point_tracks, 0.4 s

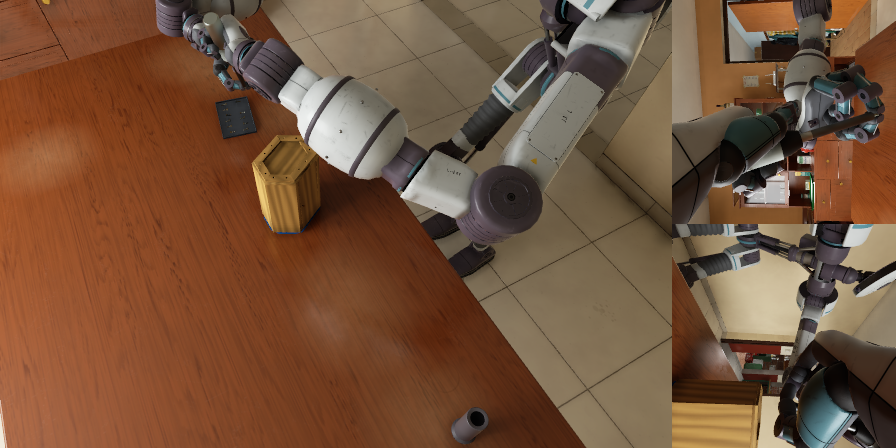R -207 -309 1115, 25 96 -13, 95 -27 -14, 0, tips 24 50 134, 28 65 135, 9 55 82. L -286 -345 997, -88 10 47, -4 96 -28, 0, tips 83 -118 97, 31 -50 97, 7 -43 81. Base. Camera 1008, 1 -55 -83
0: (232.5, 39.7, 1.130)
1: (240.3, 89.0, 1.117)
2: (248.4, 86.3, 1.114)
3: (0.024, 0.050, 0.134)
4: (0.028, 0.065, 0.135)
5: (0.009, 0.055, 0.082)
10: (241.2, 37.3, 0.940)
11: (194.3, 58.1, 0.994)
12: (195.5, 49.7, 1.000)
13: (0.083, -0.118, 0.097)
14: (0.031, -0.050, 0.097)
15: (0.007, -0.043, 0.081)
base: (0.000, 0.000, 0.000)

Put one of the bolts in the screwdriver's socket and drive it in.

0: (235.3, 38.4, 1.131)
1: (239.7, 88.1, 1.117)
2: (247.9, 85.9, 1.114)
3: (0.025, 0.054, 0.132)
4: (0.029, 0.063, 0.134)
10: (240.9, 36.7, 0.940)
11: (194.2, 57.9, 0.993)
12: (195.3, 49.4, 0.999)
13: (0.083, -0.118, 0.098)
14: (0.031, -0.050, 0.091)
15: (0.008, -0.047, 0.074)
